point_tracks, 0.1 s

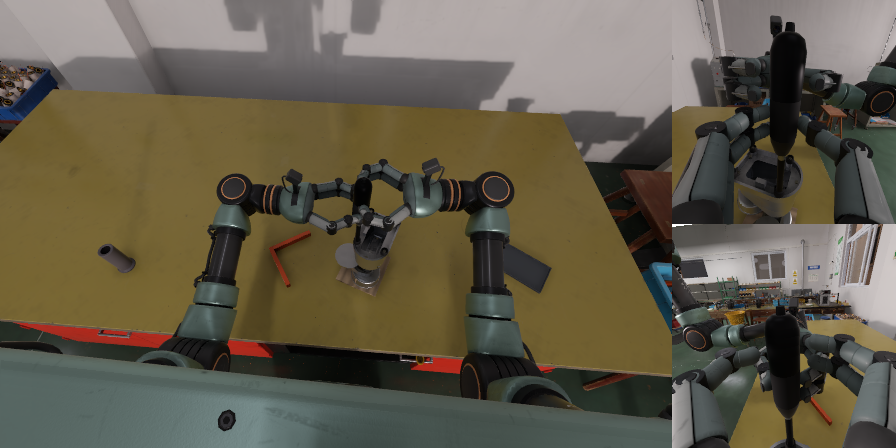R 39 -52 544, -100 0 -1, 0 -84 54, 47, tips 0 -33 130, 12 32 131, -12 32 131. L 40 -30 581, 99 11 -7, -13 84 -53, 26, tips 0 22 145, 12 -21 146, -12 -22 146. Base. Camera 799, 0 -54 -84
0: (422.5, 194.4, 0.545)
1: (357.5, 209.4, 0.526)
2: (355.9, 180.2, 0.562)
3: (0.000, -0.033, 0.130)
4: (0.012, 0.032, 0.131)
5: (-0.012, 0.032, 0.131)
10: (294.7, 201.2, 0.589)
11: (354.3, 217.6, 0.569)
12: (356.5, 198.3, 0.593)
13: (0.000, 0.022, 0.145)
14: (0.012, -0.021, 0.146)
15: (-0.012, -0.022, 0.146)
base: (0.000, 0.000, 0.000)

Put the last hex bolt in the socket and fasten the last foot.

0: (420.7, 194.6, 0.545)
1: (355.7, 209.6, 0.526)
2: (354.2, 180.4, 0.563)
3: (0.000, -0.033, 0.129)
10: (294.9, 201.7, 0.591)
11: (354.6, 215.0, 0.574)
12: (356.1, 201.9, 0.591)
13: (0.000, -0.001, 0.135)
14: (0.012, -0.002, 0.138)
15: (-0.012, -0.005, 0.141)
